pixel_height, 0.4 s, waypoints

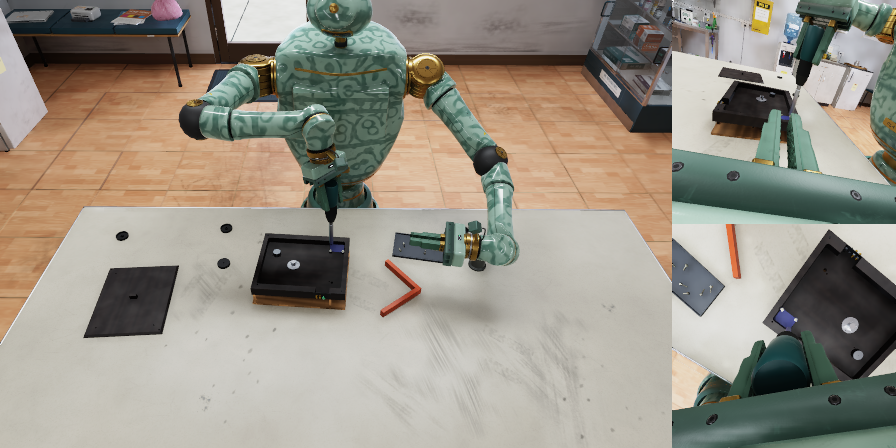R -11 784 934, 18 97 -19, -71 -1 -71, 37. L 196 839 855, -98 0 19, 19 -1 98, 9. Base. Camera 991, 0 68 74, 100 0 0

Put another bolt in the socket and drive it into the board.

R331202202500500500463 L414238152500500500501 B500500500
